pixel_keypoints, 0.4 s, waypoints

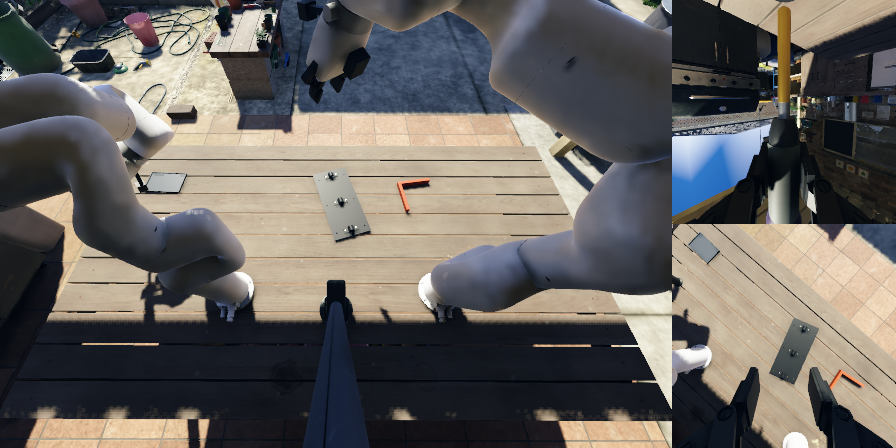R -19 -294 503, -28 18 94, 75 -57 33, 52. L -683 -86 648, -72 69 -6, 67 66 -34, 29. Camera 788, 0 -46 -89

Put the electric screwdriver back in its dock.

R508213500477302500502283500 L285407499252455507250448492
